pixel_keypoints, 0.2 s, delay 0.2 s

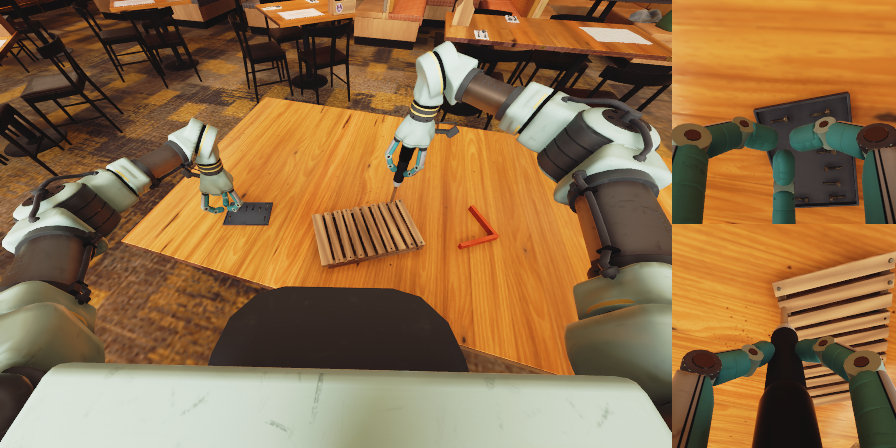R 187 -158 629, -5 59 81, -52 68 -53, 22, tips 0 -17 146, 17 10 146, -18 10 147. L -351 -48 718, -10 66 74, -28 -73 62, 12, tips 0 14 132, 12 -7 133, -12 -7 132. Base. Camera 599, 0 -58 -81

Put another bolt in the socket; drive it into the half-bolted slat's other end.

R578356502566412495562419508t500518490i473488483m528487482 L379431500390469504390483496t500500500i500500500m500500500 B500500500
